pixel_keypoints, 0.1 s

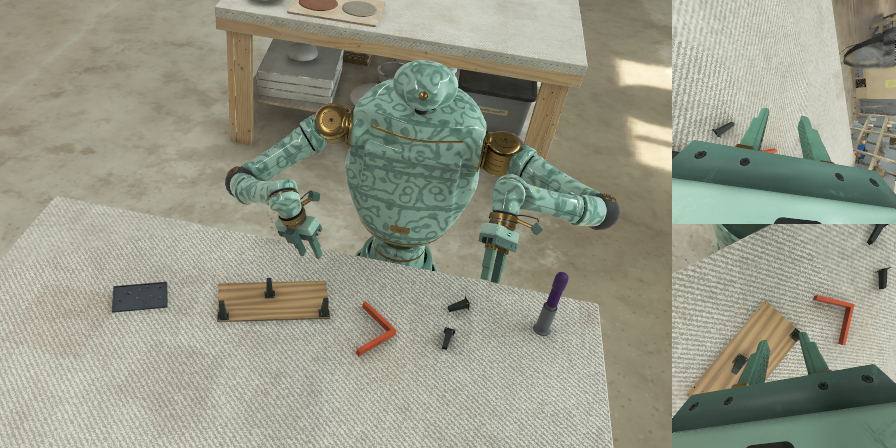R -69 75 1864, 30 71 64, 84 12 -52, 42. L 372 126 1660, -23 97 -7, -63 -20 -75, 42. Base. Camera 1441, 7 -76 -65

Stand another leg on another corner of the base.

R459493500464538500483542500 L655516494638589515653585512 B500500500
